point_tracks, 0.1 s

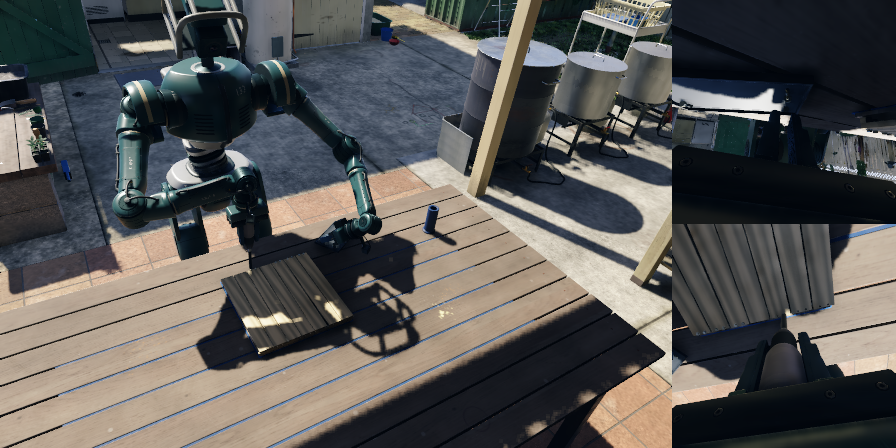R -264 45 1475, -5 80 60, -87 26 -42, 34. L -36 51 1697, -70 24 68, -58 36 -73, 11. Base. Camera 1104, 6 -79 -61
0: (245.6, 205.4, 1.402)
1: (256.2, 235.4, 1.486)
2: (239.3, 240.3, 1.463)
10: (349.2, 229.5, 1.616)
11: (321.8, 239.2, 1.686)
12: (327.2, 235.8, 1.708)
base: (0.000, 0.000, 0.000)

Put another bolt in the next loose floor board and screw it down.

0: (245.6, 205.1, 1.402)
1: (254.7, 235.6, 1.483)
2: (240.9, 239.5, 1.465)
10: (349.2, 229.8, 1.618)
11: (321.7, 239.4, 1.687)
12: (327.0, 236.0, 1.710)
